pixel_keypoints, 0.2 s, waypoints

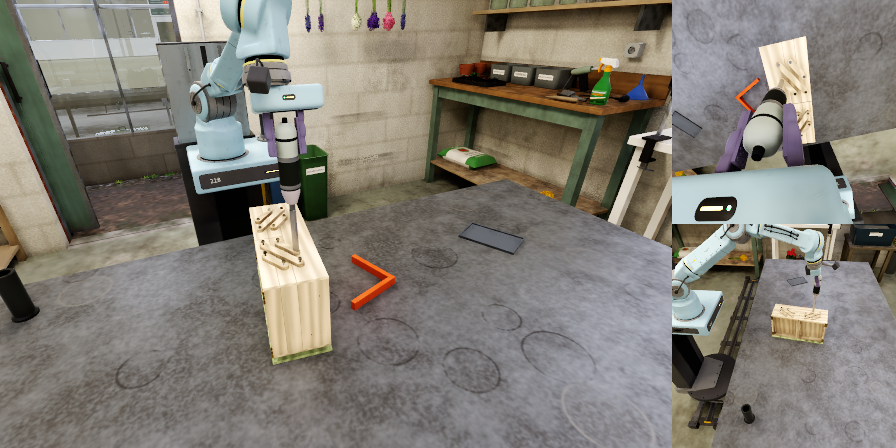R -90 -114 541, 10 97 24, -96 16 -25, 33. Base. Camera 521, -2 -88 -48

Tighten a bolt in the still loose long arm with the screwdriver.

R427246476453375475425378480
